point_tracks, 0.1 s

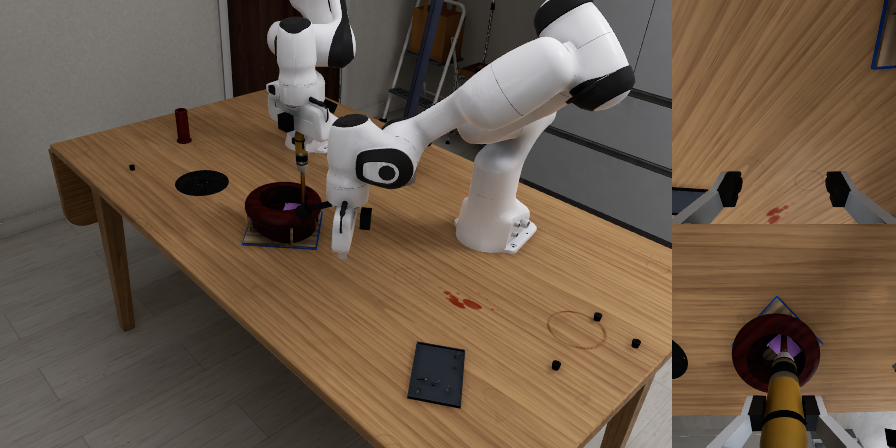R -84 -197 1492, 1 84 54, 66 40 -64, 30. L 20 38 1344, -3 85 53, 14 -52 84, 71. Camera 859, 3 -85 -53
0: (297.6, 93.4, 1.427)
1: (293.6, 137.9, 1.507)
2: (306.4, 144.3, 1.476)
10: (346.5, 192.3, 1.281)
11: (346.9, 229.6, 1.382)
12: (341.8, 252.3, 1.306)

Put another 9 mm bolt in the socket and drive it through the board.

0: (297.2, 92.6, 1.426)
1: (297.3, 139.0, 1.497)
2: (302.5, 141.6, 1.484)
10: (346.6, 192.3, 1.281)
11: (346.9, 229.6, 1.382)
12: (341.8, 252.3, 1.306)
